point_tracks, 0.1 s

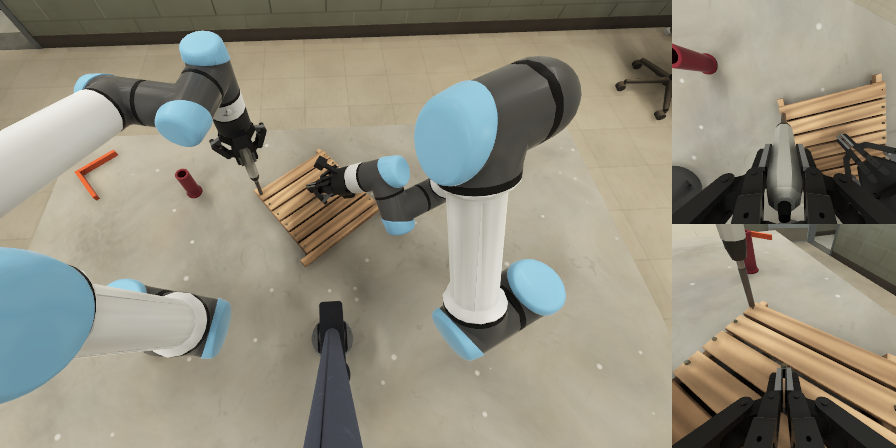R -62 -108 931, -73 5 69, 33 -85 42, 2. L -225 -172 795, 1 45 89, 91 -38 19, 27. Camera 844, 0 -45 -89
0: (344.3, 180.1, 0.849)
1: (312.5, 189.1, 0.927)
2: (315.1, 183.1, 0.936)
10: (230.7, 118.6, 0.688)
11: (253.9, 151.2, 0.799)
12: (236.1, 157.5, 0.790)

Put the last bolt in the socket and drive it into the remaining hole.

0: (343.8, 181.5, 0.857)
1: (312.4, 190.0, 0.935)
2: (314.8, 184.6, 0.943)
10: (230.8, 119.7, 0.690)
11: (252.3, 152.7, 0.801)
12: (238.3, 157.7, 0.794)
